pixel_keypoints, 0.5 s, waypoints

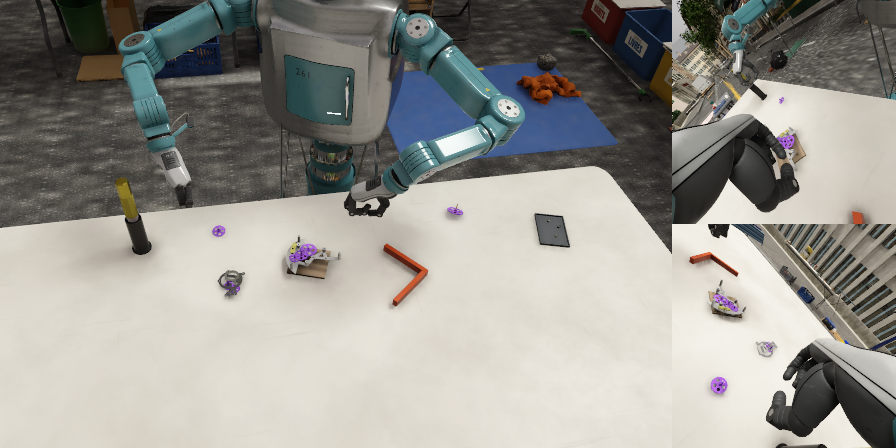R -367 -56 1389, -2 69 72, 45 65 -61, 10, tips 17 29 107, 18 65 108, 6 43 74. L 69 -17 1374, -3 69 73, 100 6 -2, 2, tips 17 -34 106, 18 -60 108, 7 -43 74. Base. Camera 1876, 4 -69 -72

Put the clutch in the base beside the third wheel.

R341408500347460498351469502t500500500i500500500m500500499 L531433500533488500522488500t500500500i500500500m500500500 B502485542
